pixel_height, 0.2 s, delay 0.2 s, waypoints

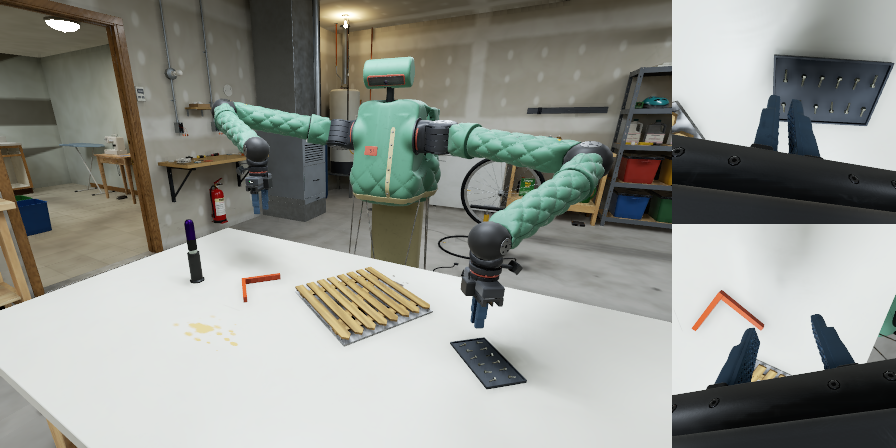R -272 308 1143, 1 100 0, 25 0 97, 56. L 343 469 683, 1 100 0, 2 0 -100, 11. Base. Camera 539, 0 31 95, 100 0 0

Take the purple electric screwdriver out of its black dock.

R247205245500482500500 L481333046499488500500 B500499500
